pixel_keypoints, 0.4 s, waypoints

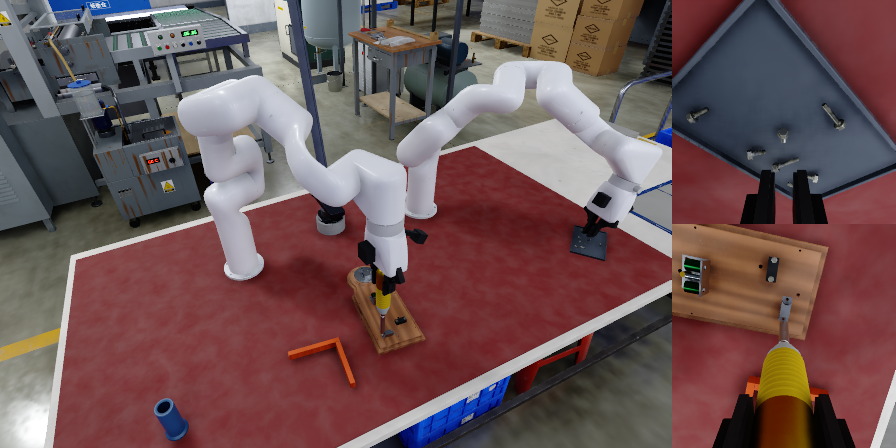R 106 123 889, 5 80 60, 49 50 -71, 34. L 797 14 1242, -25 83 49, 31 55 -77, 10. Camera 858, -6 -80 -60

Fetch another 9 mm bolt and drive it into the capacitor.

R547517500541572495552588505 L776456502
